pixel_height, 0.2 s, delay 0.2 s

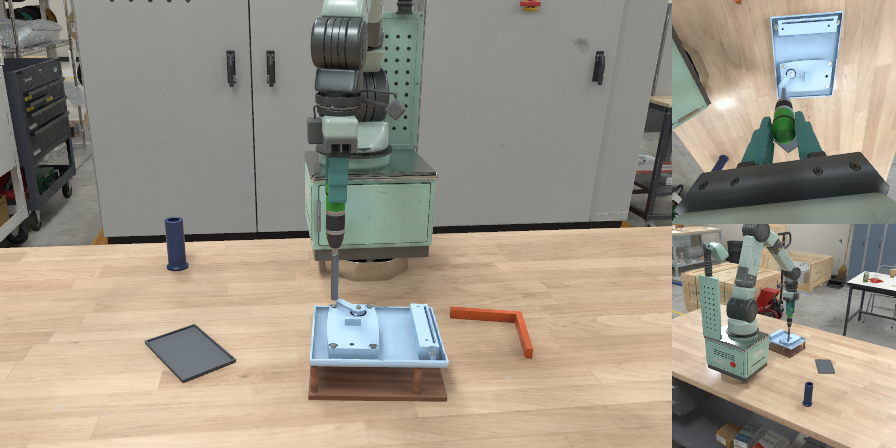R 3 289 921, -1 100 0, 12 1 -99, 31. Camera 573, 0 35 94, 100 -1 0

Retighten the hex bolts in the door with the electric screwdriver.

R334195276500500500469
